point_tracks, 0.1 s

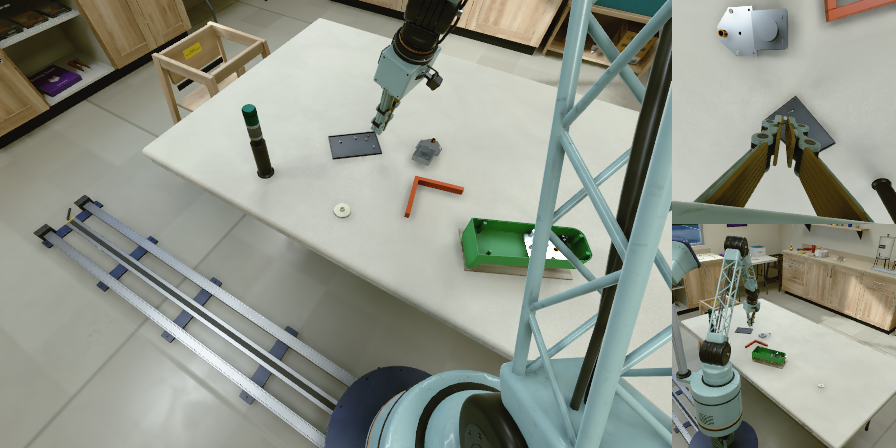R 123 -277 875, -16 36 92, -64 67 -38, 6. Base. Head 2 57. Camera 664, 0 -55 -84
0: (393.3, 91.2, 0.765)
1: (381.8, 120.9, 0.880)
2: (376.2, 126.0, 0.870)
base: (0.000, 0.000, 0.000)
head: (0.043, 0.989)

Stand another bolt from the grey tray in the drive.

0: (395.8, 88.0, 0.771)
1: (388.2, 121.1, 0.883)
2: (382.9, 126.5, 0.873)
